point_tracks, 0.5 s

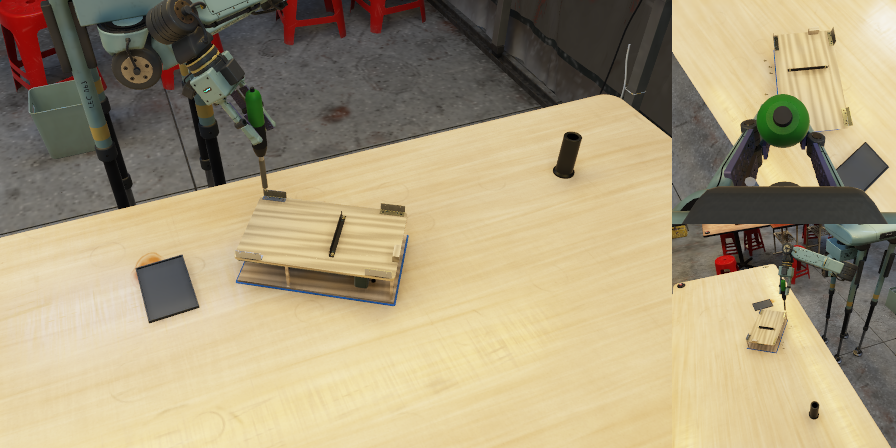R -150 -181 1243, 55 71 45, -30 66 -68, 30. Base. Camera 1713, -3 -73 -68
0: (216.8, 77.2, 1.189)
1: (261.4, 120.8, 1.260)
2: (251.3, 135.7, 1.225)
base: (0.000, 0.000, 0.000)

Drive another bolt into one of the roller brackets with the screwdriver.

0: (216.1, 80.4, 1.192)
1: (257.8, 128.0, 1.252)
2: (253.5, 134.4, 1.238)
